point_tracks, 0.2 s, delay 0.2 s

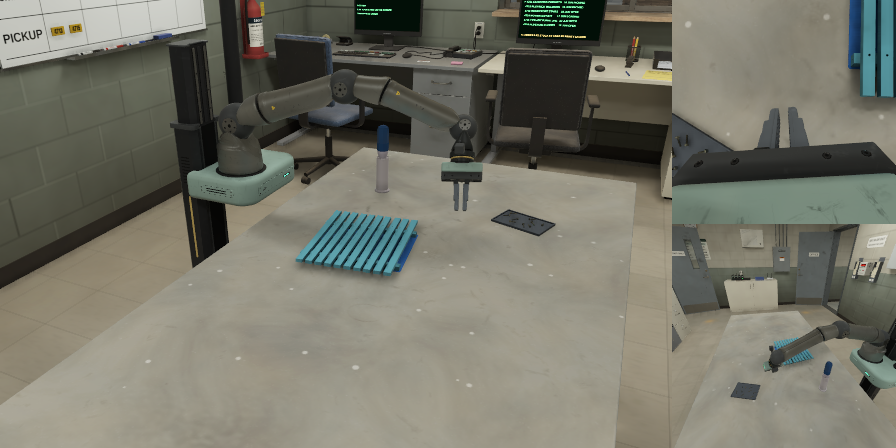R 345 -49 1662, -6 99 -11, -98 -3 20, 11. Base. Camera 725, -2 -91 -42
0: (461.0, 163.0, 1.676)
1: (465.2, 205.6, 1.659)
2: (453.9, 205.3, 1.666)
base: (0.000, 0.000, 0.000)

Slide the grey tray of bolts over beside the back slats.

0: (466.5, 162.7, 1.683)
1: (477.7, 204.0, 1.665)
2: (466.9, 204.9, 1.663)
